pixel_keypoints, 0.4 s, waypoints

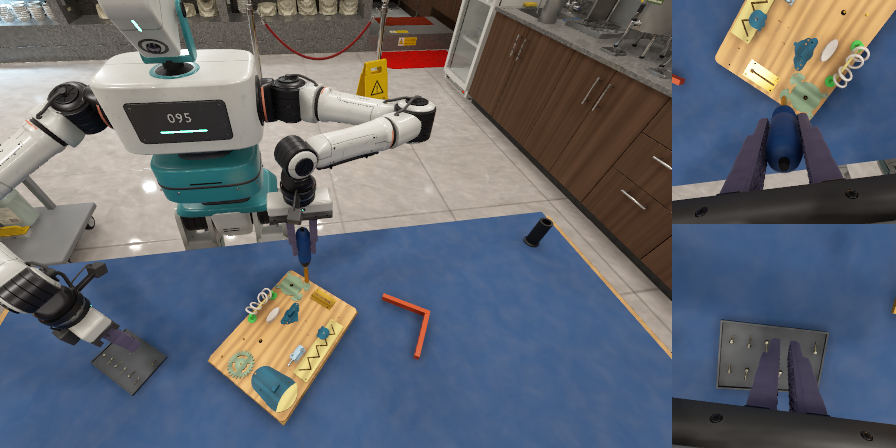R -479 277 701, 14 64 75, 87 28 -40, 10. L -77 57 723, -2 68 73, -99 10 -13, 33. Base. Camera 768, 2 -68 -73

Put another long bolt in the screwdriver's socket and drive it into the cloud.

R255659503280686497290693504 L464481499458535500476532498 B500500500
